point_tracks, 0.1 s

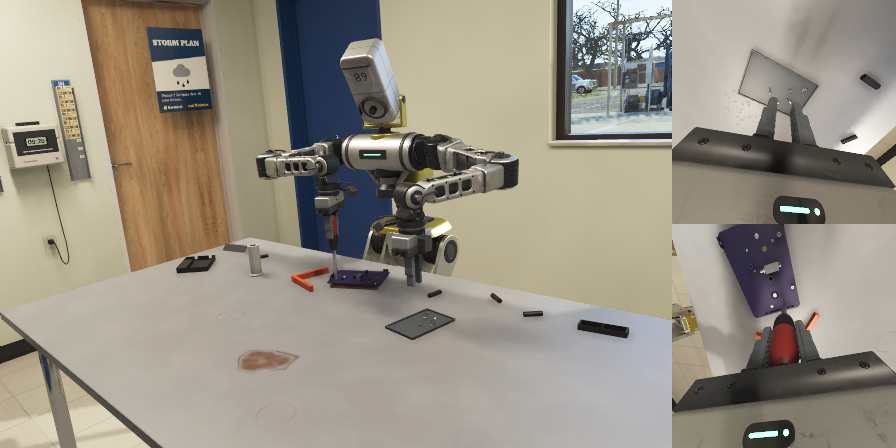R -10 29 1572, 8 97 23, -39 24 -89, 30. L 192 136 1268, 9 97 23, 63 -23 74, 20. Base. Camera 549, -9 -97 -23
0: (328.2, 193.6, 1.545)
1: (334.8, 230.3, 1.595)
2: (328.3, 234.6, 1.550)
10: (410.7, 231.0, 1.241)
11: (417.5, 275.9, 1.283)
12: (409.1, 280.9, 1.253)
base: (0.000, 0.000, 0.000)

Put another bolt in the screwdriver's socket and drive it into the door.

0: (328.2, 194.9, 1.547)
1: (334.3, 232.0, 1.591)
2: (329.1, 235.4, 1.555)
10: (410.8, 231.0, 1.241)
11: (417.5, 275.9, 1.283)
12: (409.1, 280.9, 1.253)
